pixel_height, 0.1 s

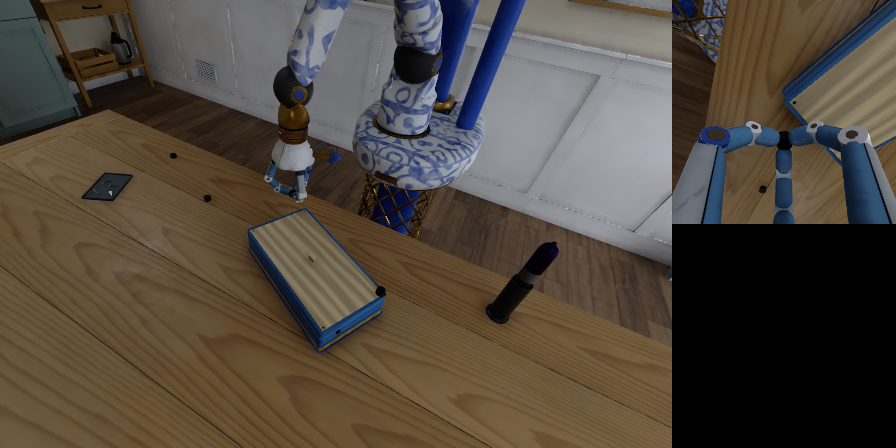R -58 476 604, 0 100 0, -57 0 -82, 13, tips 0 -14 132, 13 7 132, -13 7 132. Base. Camera 577, 6 68 73, 100 -9 0

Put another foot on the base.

R301199096500500499487t500504498i495497497m505498497 B500500500
